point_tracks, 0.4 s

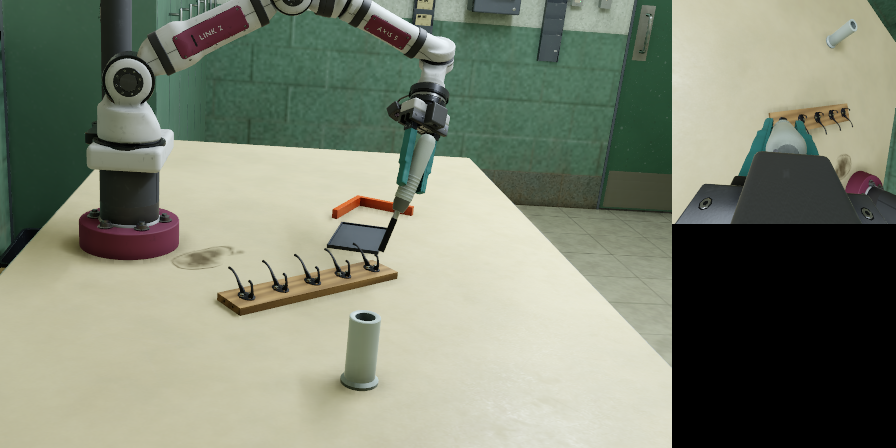R 127 -70 1342, -21 93 -29, -80 -33 -50, 30. Camera 1252, 8 -95 -31
0: (423.6, 117.2, 1.376)
1: (421.8, 186.6, 1.354)
2: (399.6, 176.0, 1.329)

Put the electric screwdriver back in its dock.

0: (429.2, 90.1, 1.305)
1: (427.4, 161.5, 1.283)
2: (419.0, 157.9, 1.270)
